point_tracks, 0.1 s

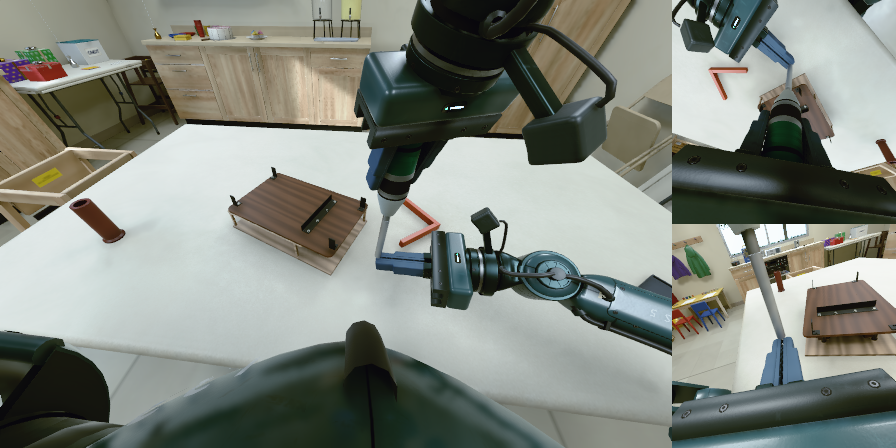R 79 62 373, -94 -4 34, 27 -68 68, 2. L 67 -58 263, -9 43 90, -96 19 -19, 37. Base. Head 6 45. Camera 441, 0 -71 -71
0: (464.4, 268.1, 0.332)
1: (381.7, 265.7, 0.366)
2: (383.4, 255.4, 0.380)
10: (448.4, 65.3, 0.155)
11: (369.5, 177.4, 0.258)
12: (414.2, 170.1, 0.269)
base: (0.000, 0.000, 0.000)
head: (0.104, 0.784)

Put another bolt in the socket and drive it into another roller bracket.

0: (465.6, 268.9, 0.330)
1: (382.4, 265.8, 0.364)
2: (384.0, 256.3, 0.378)
10: (447.3, 62.7, 0.155)
11: (384.2, 174.7, 0.260)
12: (400.2, 171.9, 0.264)
head: (0.107, 0.787)
